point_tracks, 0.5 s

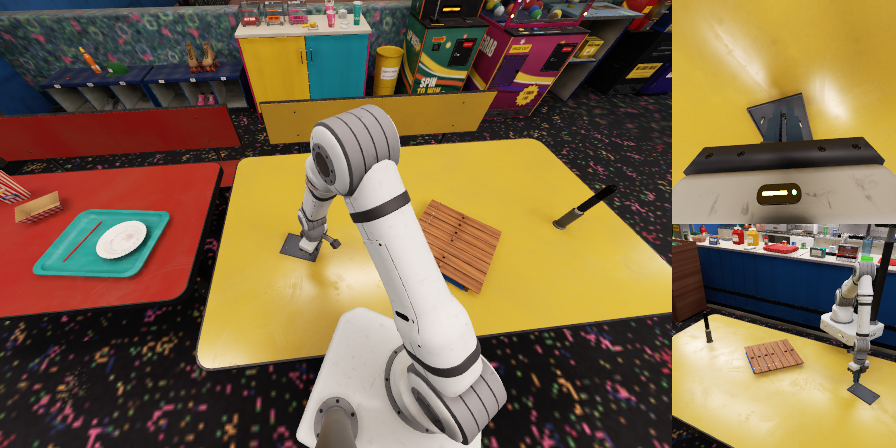R -80 97 841, -5 53 84, -47 73 -49, 6. Base. Head 22 55. Camera 785, 0 -57 -82
0: (312.6, 233.0, 0.740)
1: (315.4, 246.1, 0.848)
2: (311.8, 251.6, 0.835)
base: (0.000, 0.000, 0.000)
head: (0.391, 0.959)

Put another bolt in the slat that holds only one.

0: (329.3, 222.5, 0.725)
1: (338.7, 236.8, 0.829)
2: (336.7, 241.6, 0.820)
head: (0.390, 0.958)
